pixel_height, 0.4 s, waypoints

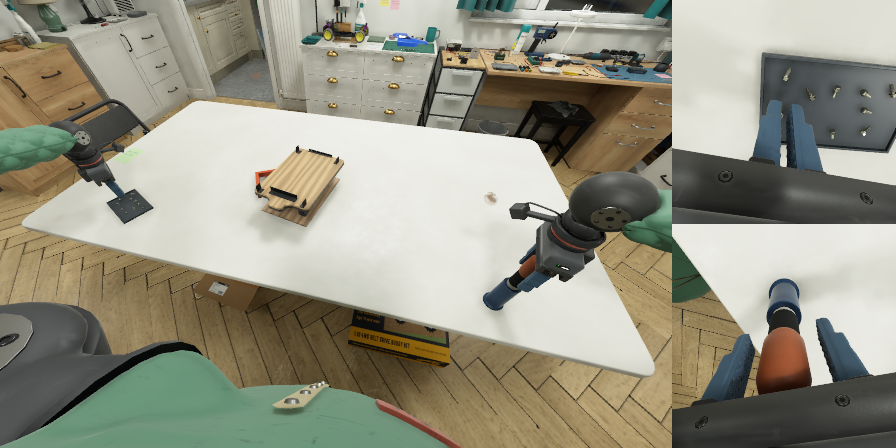R 403 458 254, 0 100 -1, 49 0 87, 58. L -755 571 633, 0 100 0, 68 0 -73, 7. Camera 604, 0 76 65, 100 0 0

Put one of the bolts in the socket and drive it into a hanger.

R526273146500500501442 L121194020500501501501
